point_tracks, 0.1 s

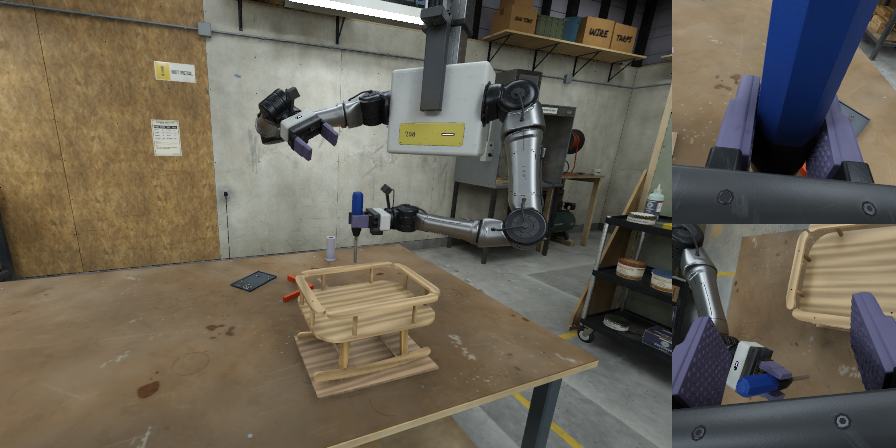R -39 -200 798, 69 65 -30, -70 53 -48, 80. L 56 -13 983, -98 2 -18, -18 -25 95, 32. Base. Camera 519, 3 -97 -25
0: (288.7, 117.5, 0.834)
1: (333.5, 136.1, 0.822)
2: (304.8, 152.2, 0.774)
10: (389.7, 217.9, 1.005)
11: (351.0, 216.8, 1.008)
12: (354.9, 220.8, 0.959)
base: (0.000, 0.000, 0.000)

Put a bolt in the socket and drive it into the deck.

0: (285.1, 128.1, 0.859)
1: (326.3, 152.2, 0.856)
2: (297.2, 165.7, 0.805)
10: (389.6, 217.8, 1.005)
11: (351.4, 217.1, 1.002)
12: (354.4, 220.2, 0.964)
